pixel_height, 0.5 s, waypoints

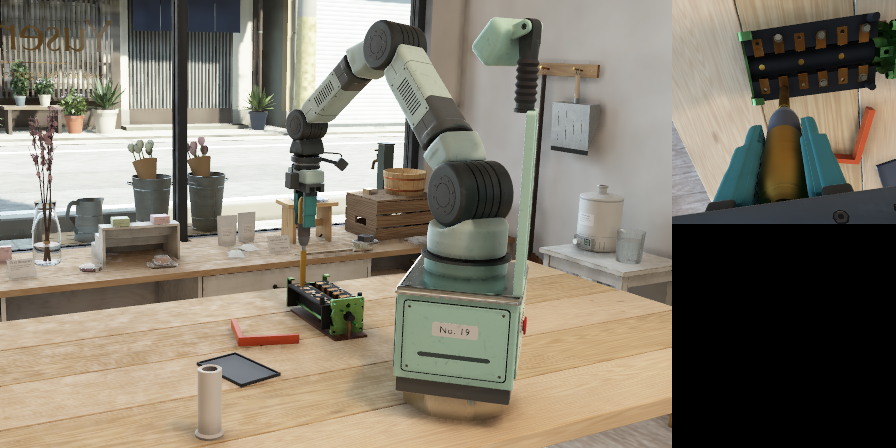R -60 388 1973, 0 100 0, 49 0 -87, 30. Camera 623, 1 20 98, 100 -3 0

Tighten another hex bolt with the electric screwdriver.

R304220234500500500490
